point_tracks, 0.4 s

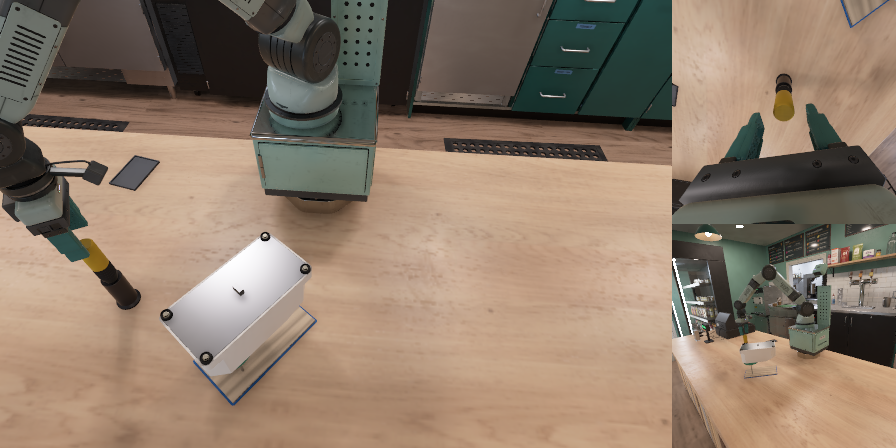R -433 22 667, -1 62 78, 40 72 -57, 60. Camera 756, 1 -63 -78
0: (34.0, 186.4, 0.573)
1: (74.9, 219.3, 0.690)
2: (76.2, 254.8, 0.644)

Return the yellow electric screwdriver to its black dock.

0: (26.6, 177.7, 0.560)
1: (69.7, 212.7, 0.676)
2: (70.7, 248.5, 0.631)
